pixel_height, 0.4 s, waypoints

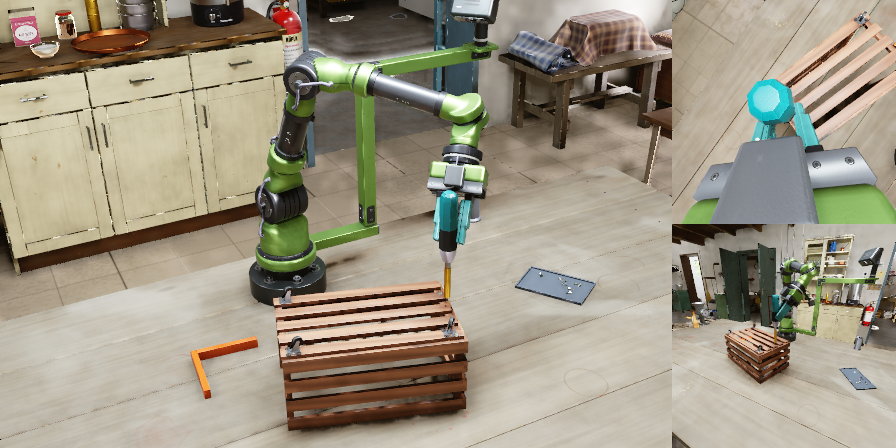R 166 691 1279, -20 80 -56, -94 0 34, 29. Camera 981, -2 46 89, 100 4 0

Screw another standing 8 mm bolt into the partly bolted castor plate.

R448231296500500500471
